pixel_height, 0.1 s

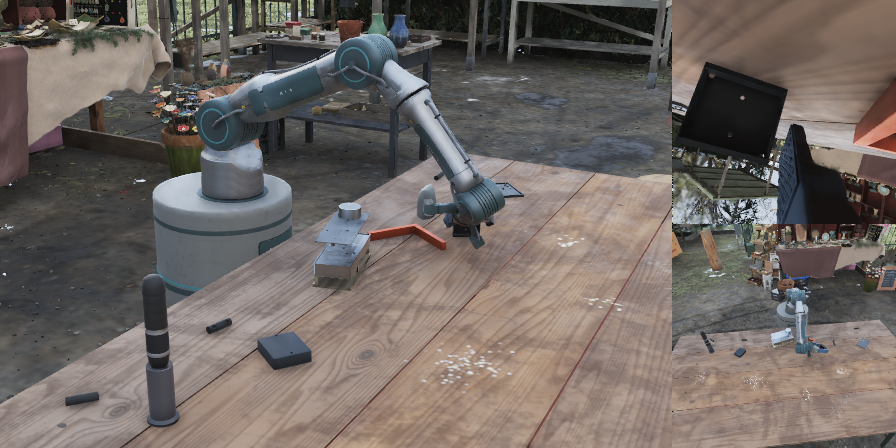R 273 659 1827, -10 48 87, -99 0 -12, 79. Base. Camera 703, 0 34 94, 100 -1 0

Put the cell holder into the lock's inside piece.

R452220043500500500492 B500500500
